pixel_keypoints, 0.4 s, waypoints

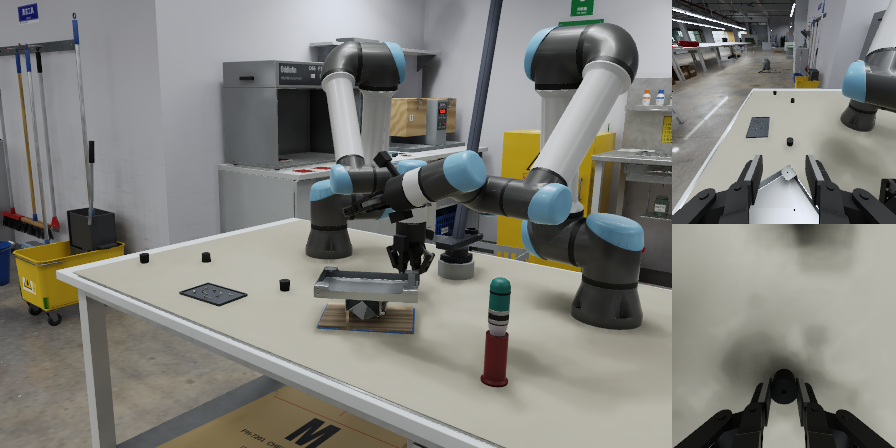R 187 137 1515, 0 97 22, 76 15 -63, 26. L 52 -34 1300, -71 24 66, 64 -17 75, 46. Camera 503, 0 -98 -22

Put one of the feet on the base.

R571497498565565494577568498 L565453500
